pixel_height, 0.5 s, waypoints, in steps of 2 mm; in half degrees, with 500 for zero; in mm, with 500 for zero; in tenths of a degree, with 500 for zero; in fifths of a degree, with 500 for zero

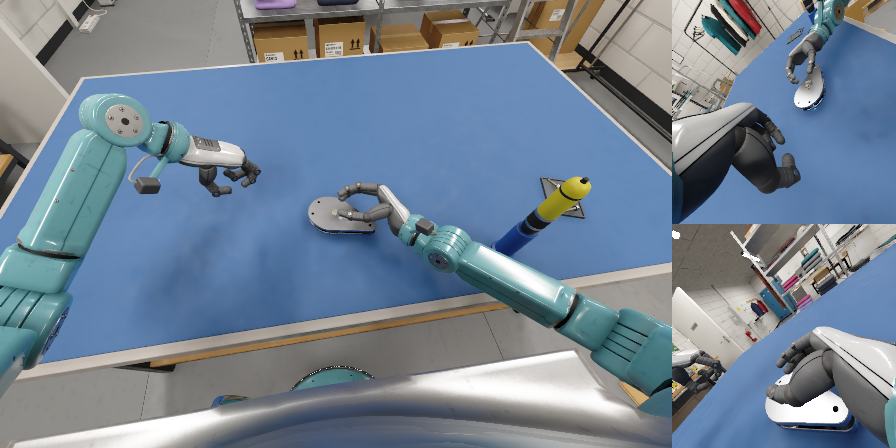R 17 463 340, -99 14 5, 5 0 100, 30, tips 15 24 124, 21 69 125, 4 69 125. L -202 433 353, 0 100 0, -88 0 -48, 9, tips 17 -30 107, 18 -64 108, 7 -44 74. Base. Head -8 58. Camera 1296, 0 85 53, 100 0 0

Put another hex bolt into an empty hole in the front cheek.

R377133502501504500500t500500500i500500500m500500500 L237189431500500500499t500500499i500500500m500500499
